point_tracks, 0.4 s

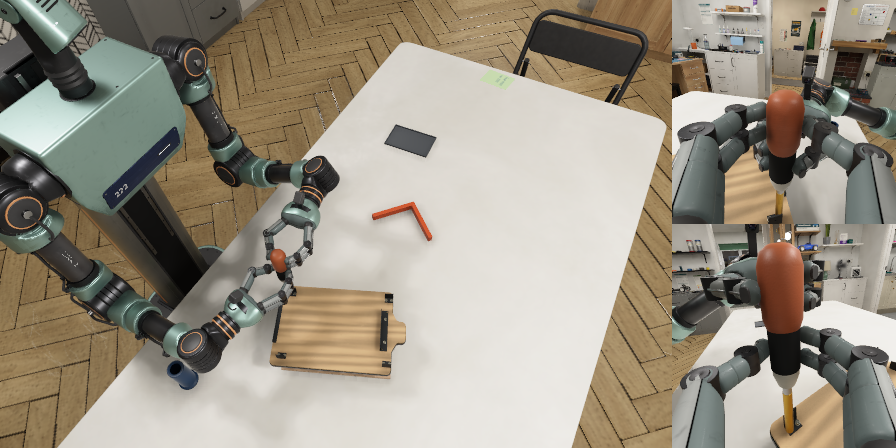R -125 109 998, 66 -65 38, 75 53 -39, 22, tips 0 -19 145, 12 20 146, -12 20 146. L -120 72 962, -36 81 -45, -93 -28 24, 27, tips 0 23 145, 12 -21 146, -12 -21 146. Base. Camera 1088, -5 -56 -83
0: (240.1, 309.9, 0.952)
1: (273.1, 266.1, 1.006)
2: (286.3, 276.9, 0.990)
3: (0.000, -0.019, 0.145)
4: (0.012, 0.020, 0.146)
5: (-0.012, 0.020, 0.146)
10: (301.6, 212.0, 1.016)
11: (270.0, 253.2, 0.967)
12: (289.6, 259.6, 0.956)
13: (0.000, 0.023, 0.145)
14: (0.012, -0.021, 0.146)
15: (-0.012, -0.021, 0.146)
base: (0.000, 0.000, 0.000)

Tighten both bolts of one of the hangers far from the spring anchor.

0: (240.8, 310.2, 0.952)
1: (275.5, 267.9, 1.004)
2: (284.1, 274.8, 0.993)
3: (0.000, 0.000, 0.136)
4: (0.012, 0.004, 0.140)
5: (-0.012, 0.004, 0.139)
10: (301.1, 211.7, 1.016)
11: (272.9, 254.1, 0.966)
12: (286.4, 258.4, 0.958)
13: (0.000, -0.009, 0.129)
14: (0.012, 0.004, 0.135)
15: (-0.012, 0.006, 0.134)
